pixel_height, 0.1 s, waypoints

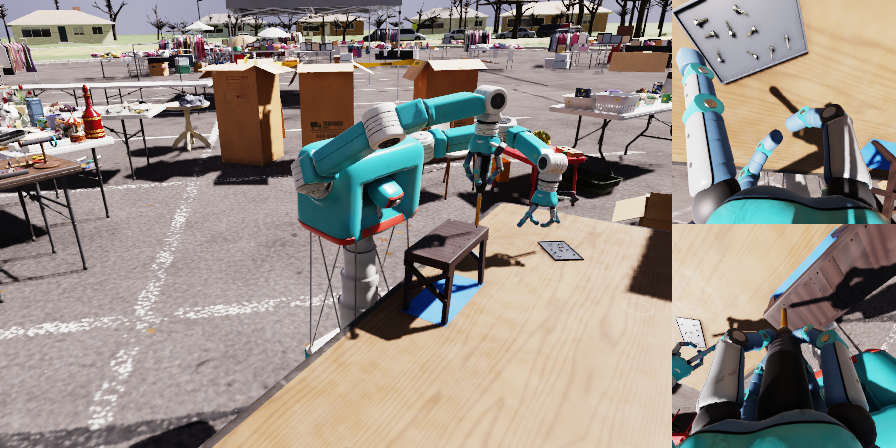R 390 380 1230, 0 100 0, -81 0 58, 28, tips 0 -20 122, 20 0 123, 0 21 122, -20 0 122. L 674 619 1457, -9 99 -7, 45 -3 -89, 10, tips 0 12 111, 92 0 112, 0 -12 111, -96 0 109. Base. Camera 722, -1 38 93, 100 2 0

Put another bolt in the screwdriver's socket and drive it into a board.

R480178344500501500486t501524486i466496478m508469479r526496485 L545231074505508493499t500500500i503500497m500500500r499500500 B500500500
